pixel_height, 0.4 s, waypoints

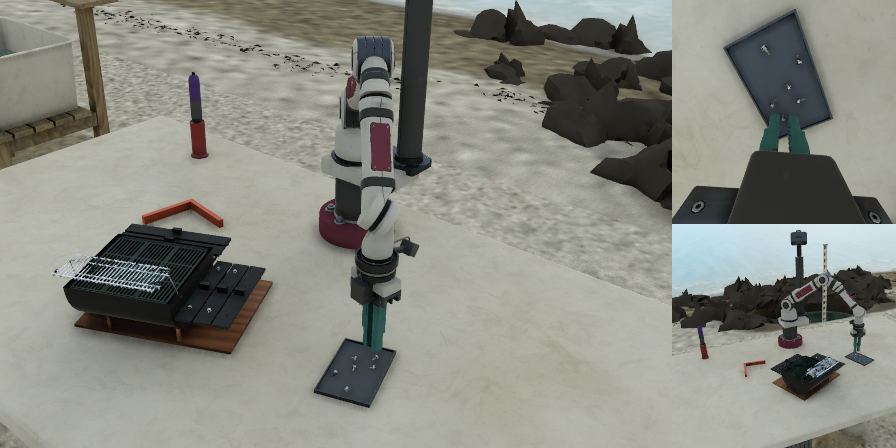R 74 794 1022, 0 100 0, -64 0 77, 10. Camera 839, 1 49 87, 100 -1 0

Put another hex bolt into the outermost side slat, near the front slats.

R378350018500498500500
